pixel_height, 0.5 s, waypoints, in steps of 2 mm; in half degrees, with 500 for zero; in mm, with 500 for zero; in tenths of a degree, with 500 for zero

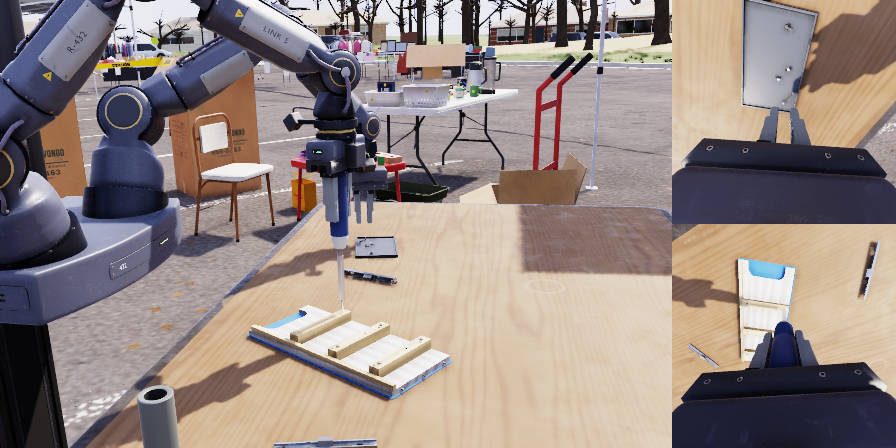R -6 266 1029, -1 100 -1, 51 1 86, 30. L 53 410 1516, 0 100 0, -100 0 -5, 15. Base. Camera 1231, -1 27 96, 100 4 0

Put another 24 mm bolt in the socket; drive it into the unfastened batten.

R337213480500500500470 B500500500
